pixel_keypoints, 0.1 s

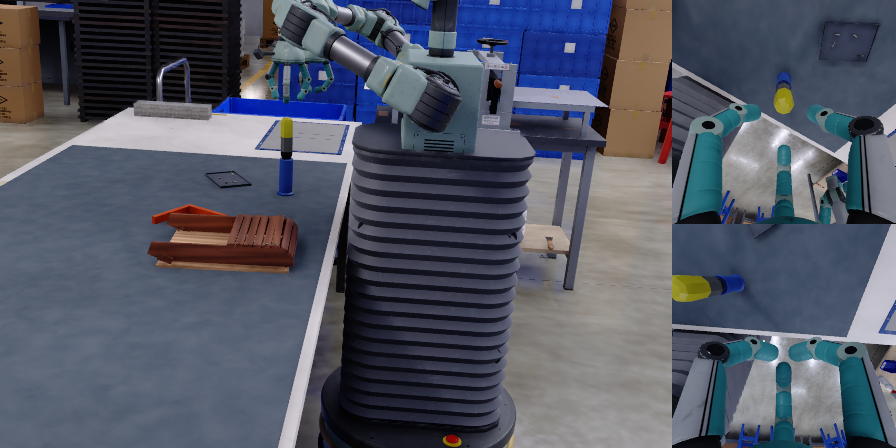R -72 -386 2252, -5 94 33, 49 -26 83, 14, tips 0 -16 132, 13 7 132, -14 7 133. L -133 -353 2114, -4 95 32, -86 -20 47, 60, tips 0 38 146, 33 -19 147, -33 -19 147. Base. Camera 652, 5 -94 -33

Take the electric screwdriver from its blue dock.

R476241500471304498479302502t500500500i500500500m500500500 L452265507440327506461332508t500500500i500500500m500500500 B500500500
